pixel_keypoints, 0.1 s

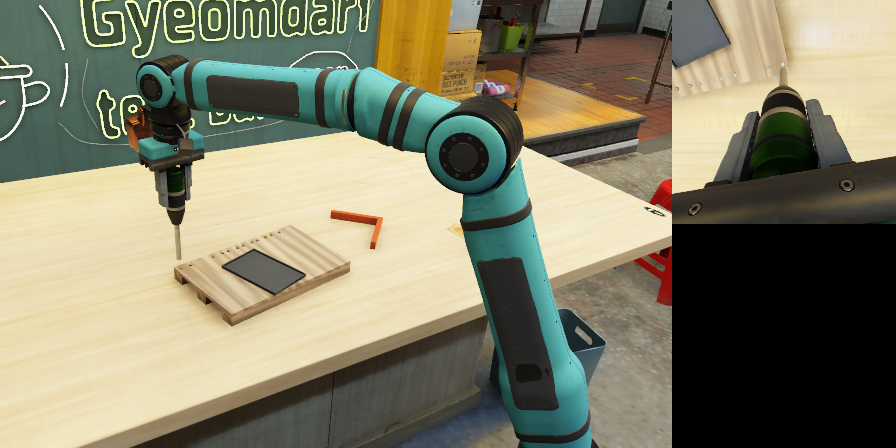R -311 -53 1189, -7 88 48, -73 28 -63, 38. Base. Camera 725, 7 -88 -47

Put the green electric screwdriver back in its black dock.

R335362496349447492330454501 B500500500
